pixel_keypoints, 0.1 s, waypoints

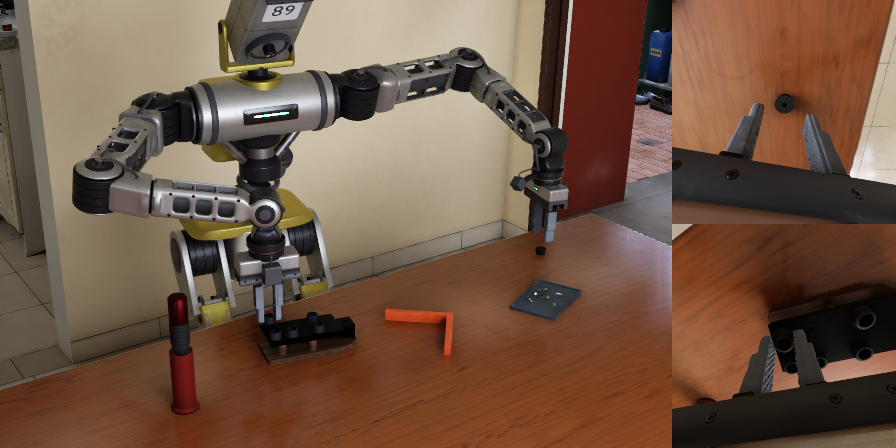R -123 164 1789, 1 92 39, 95 -13 29, 21. L 464 18 2188, 1 92 39, -32 -36 88, 42. Base. Camera 916, 0 -92 -39

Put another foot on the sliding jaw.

R430553502423643503441639502 L708436500697503500711518500 B500500500
